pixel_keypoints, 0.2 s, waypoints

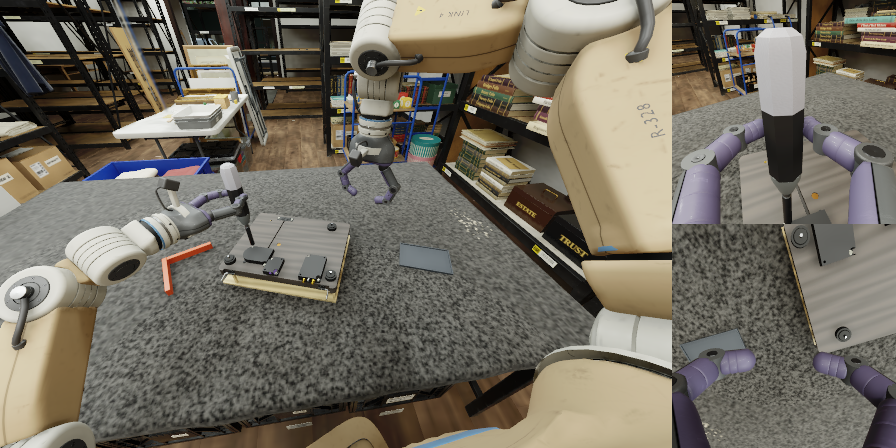R 67 -56 513, -3 78 62, -85 -34 40, 44, tips 0 -30 130, 0 30 130. L -230 -64 511, 46 -47 75, 89 29 -36, 25, tips 0 21 145, 0 -21 146. Base. Head -28 39. Camera 1272, 0 -77 -63

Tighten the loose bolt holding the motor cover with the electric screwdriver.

R535385500540468502517457497i500500500 L348494516403460519394455508t500469484i500543476 B500500500
